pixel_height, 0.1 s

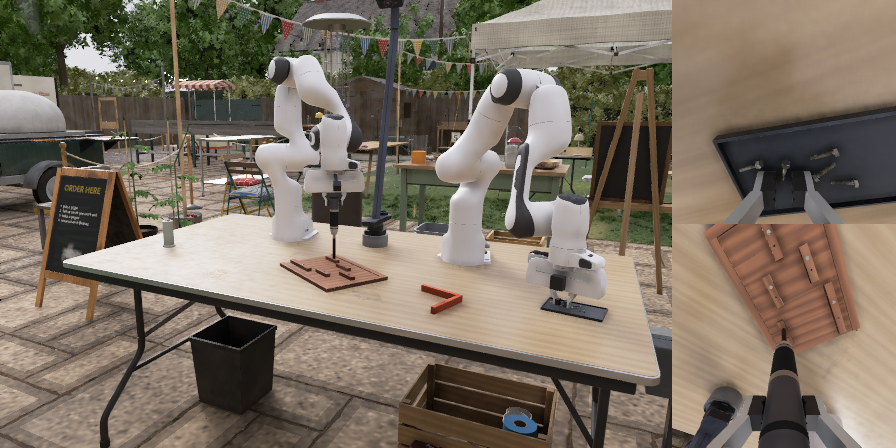R -6 294 1690, 0 100 -1, -99 0 -10, 30. L 605 494 1291, 0 100 0, 69 0 -72, 13. Camera 511, 0 21 98, 100 0 0

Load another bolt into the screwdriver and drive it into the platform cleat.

R333201216500500500470 L561301016500500500510
